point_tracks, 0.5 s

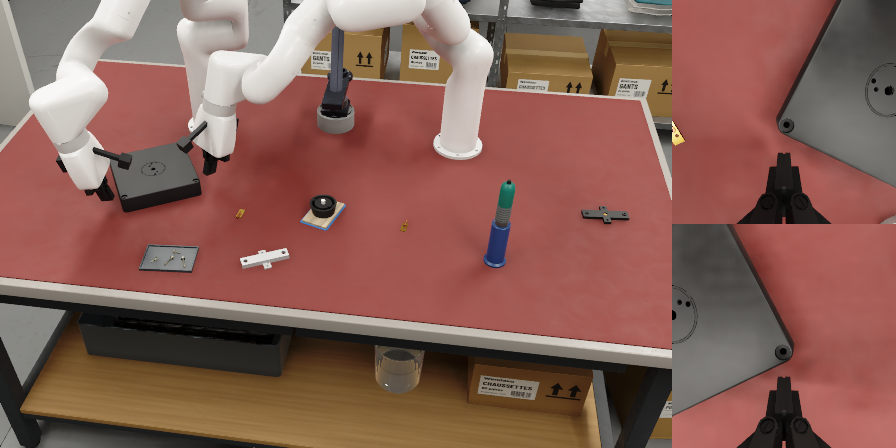R -534 -74 1726, 22 68 70, -10 73 -68, 0. L -299 -141 1790, -22 80 56, -75 -50 42, 0. Camera 1869, 0 -76 -64
0: (78.8, 151.6, 1.643)
1: (104.2, 187.6, 1.733)
2: (101.5, 193.7, 1.720)
10: (216.2, 119.6, 1.723)
11: (206.7, 161.7, 1.794)
12: (212.4, 165.7, 1.786)

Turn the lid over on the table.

0: (86.6, 157.3, 1.658)
1: (111.5, 192.6, 1.749)
2: (108.9, 198.7, 1.735)
10: (211.7, 130.8, 1.739)
11: (202.1, 172.1, 1.810)
12: (207.9, 176.1, 1.802)
